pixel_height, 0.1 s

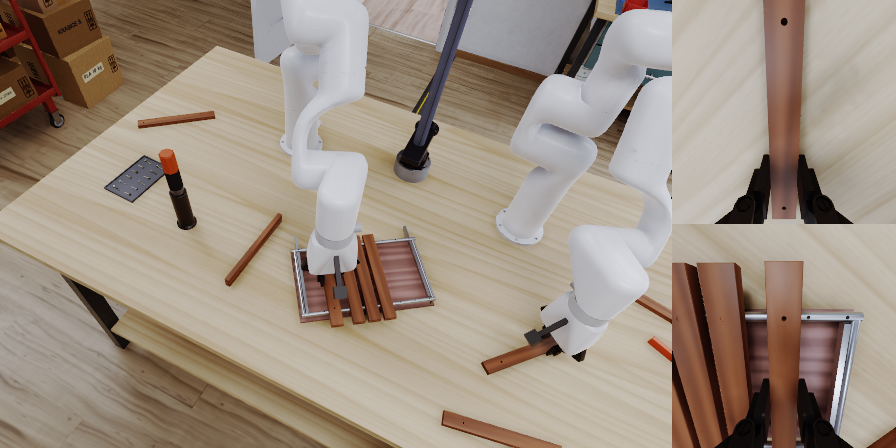R 48 829 519, 0 100 0, -98 0 -18, 26. L 532 858 392, 0 100 0, -34 0 94, 25. Camera 887, 6 78 62, 100 -8 0

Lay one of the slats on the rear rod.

R328274055500500500475 L551340029500500500475
